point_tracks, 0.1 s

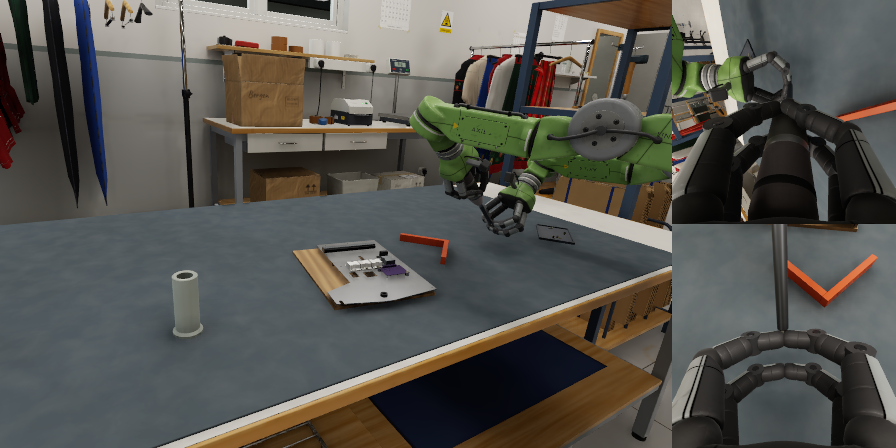R 419 16 1123, -63 76 -13, -52 -30 80, 0, tips 18 -5 130, 18 6 130, -18 6 130, -18 -6 130. L 336 -85 1030, 54 52 66, -61 78 -11, 0, tips 22 4 141, 18 -9 143, -18 -9 143, -18 17 145. Base. Camera 404, 6 -95 -31
0: (517.7, 195.3, 1.139)
1: (494.8, 230.3, 1.115)
2: (488.7, 228.0, 1.131)
3: (0.018, -0.005, 0.130)
4: (0.018, 0.006, 0.130)
5: (-0.018, 0.006, 0.130)
6: (-0.018, -0.006, 0.130)
10: (454.8, 157.8, 0.951)
11: (469.9, 191.5, 1.029)
12: (474.6, 185.2, 1.031)
13: (0.022, 0.004, 0.141)
14: (0.018, -0.009, 0.143)
15: (-0.018, -0.009, 0.143)
16: (-0.018, 0.017, 0.145)
base: (0.000, 0.000, 0.000)

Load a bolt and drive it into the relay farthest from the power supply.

0: (517.2, 194.3, 1.136)
1: (494.3, 229.3, 1.113)
2: (488.1, 227.0, 1.129)
3: (0.018, -0.004, 0.129)
4: (0.018, 0.002, 0.127)
5: (-0.018, 0.001, 0.128)
6: (-0.018, -0.001, 0.128)
10: (455.4, 158.3, 0.952)
11: (470.6, 191.9, 1.030)
12: (475.3, 185.6, 1.032)
13: (0.018, -0.003, 0.137)
14: (0.018, 0.012, 0.131)
15: (-0.018, 0.012, 0.131)
16: (-0.018, -0.011, 0.131)
